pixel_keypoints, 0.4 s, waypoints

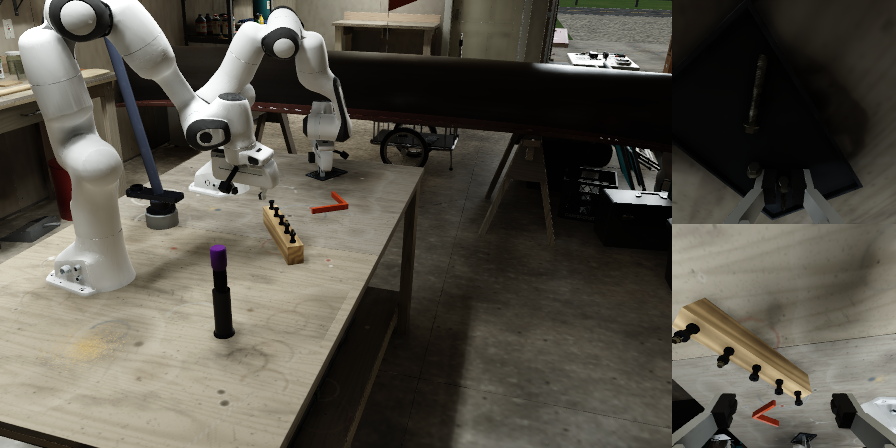R -248 -88 1616, 6 84 54, -90 -18 39, 80. L -57 -207 2292, -2 91 41, 23 40 -89, 12. Camera 1511, 2 -92 -40

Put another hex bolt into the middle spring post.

R405394500 L485376499486420501484418497
